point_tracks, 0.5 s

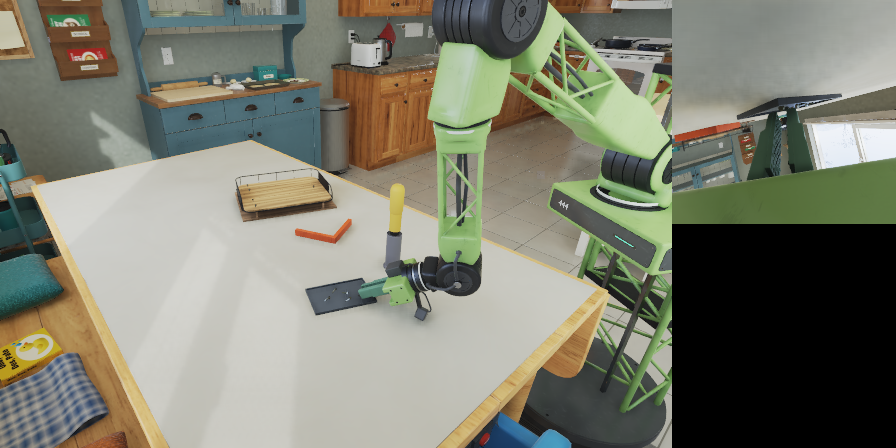R 57 159 952, -80 29 52, -37 43 -82, 10. Base. Camera 600, -1 -89 -47
0: (405.1, 279.7, 0.890)
1: (361.3, 287.4, 0.964)
2: (357.2, 294.7, 0.940)
base: (0.000, 0.000, 0.000)

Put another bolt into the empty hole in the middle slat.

0: (403.7, 282.8, 0.893)
1: (360.3, 290.1, 0.968)
2: (356.1, 297.4, 0.943)
